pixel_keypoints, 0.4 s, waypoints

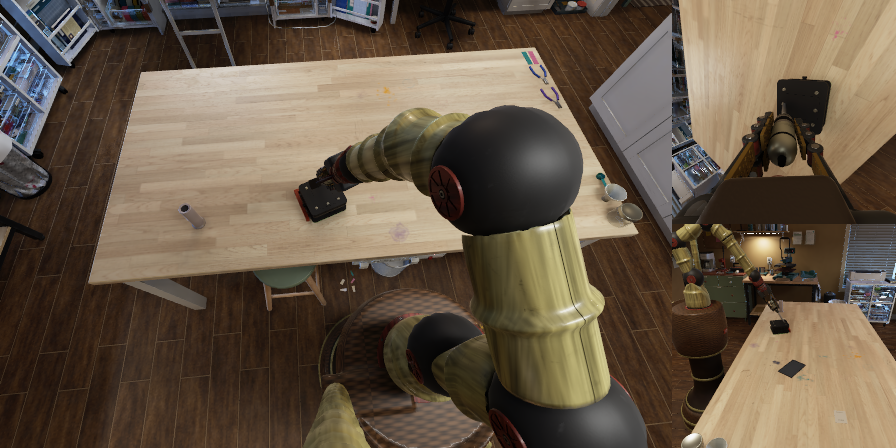R -26 -137 916, -27 -3 96, 43 89 14, 32. Base. Camera 980, 0 -42 -91

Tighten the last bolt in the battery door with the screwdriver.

R501424498489427501492436496
